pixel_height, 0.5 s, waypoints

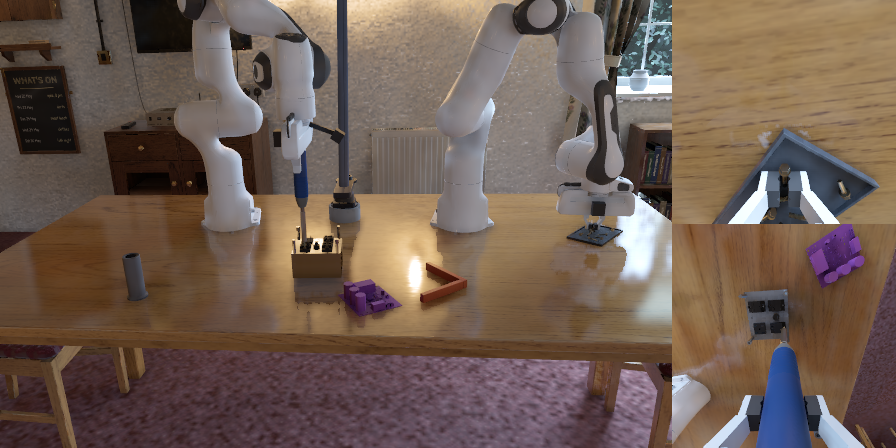R -96 302 1260, 0 100 1, -11 1 -99, 33. L 717 570 1508, 0 100 -1, 98 0 -22, 7. Camera 585, -1 34 94, 100 4 0

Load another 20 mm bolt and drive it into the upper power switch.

R298163284500500500467 L591224014500500500493
